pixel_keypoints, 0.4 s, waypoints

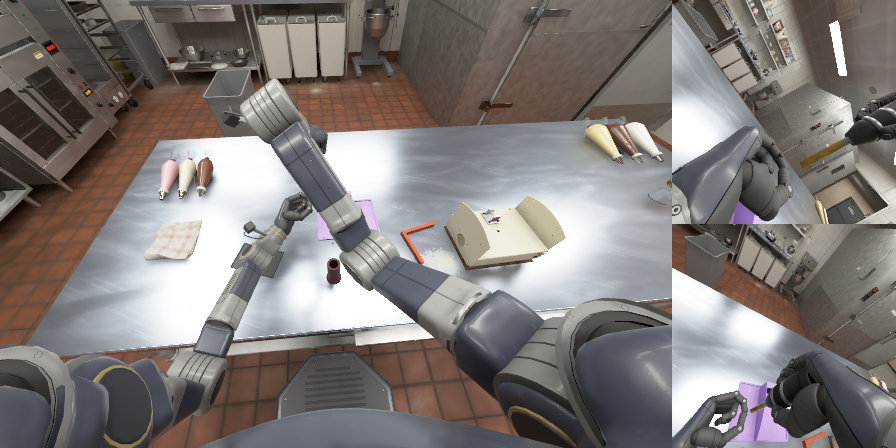R -76 -151 566, 2 53 85, 25 -82 51, 26, tips 14 27 124, 23 68 125, 6 69 125, -10 43 56, -22 42 51. L -69 -72 690, 94 -35 -3, 27 78 -56, 0, tips 17 -41 105, 19 -51 108, 7 -44 68, -10 -41 61, -21 -40 54. Base. Camera 674, 0 -59 -80

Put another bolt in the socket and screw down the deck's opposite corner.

R489331512490403519492390506t503529488i498486495m501486495r500499501l500500500 L428473472467474527467467527t501499500i500502499m499500501r500500500l500500500 B500500500
